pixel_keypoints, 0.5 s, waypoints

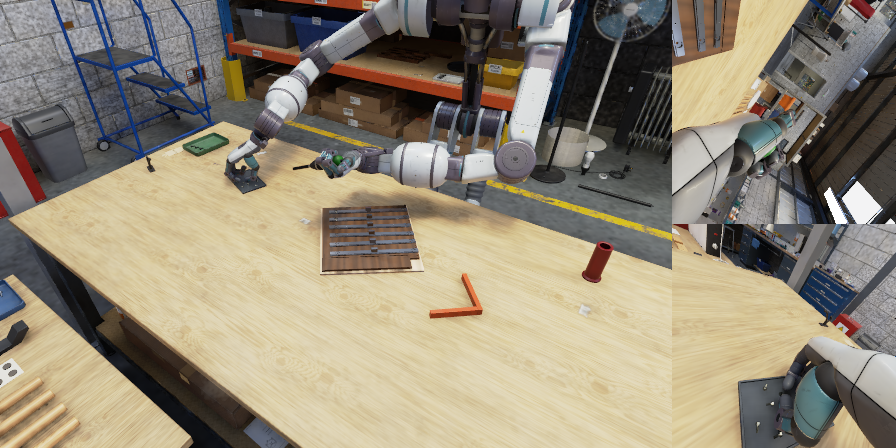R -350 -160 1625, 1 84 55, -100 -3 7, 0, tips 24 43 133, 27 74 135, 9 54 93. L -39 -228 1220, -55 -52 -65, 38 -85 37, 0, tips 85 -116 98, 32 -56 97, 7 -50 89. Base. Camera 844, -3 -80 -60

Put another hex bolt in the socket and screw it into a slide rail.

R403393501409437501406437501t500500500i500500500m500499499 L508416500487374499484382499t498499500i500500496m500498496 B500500500
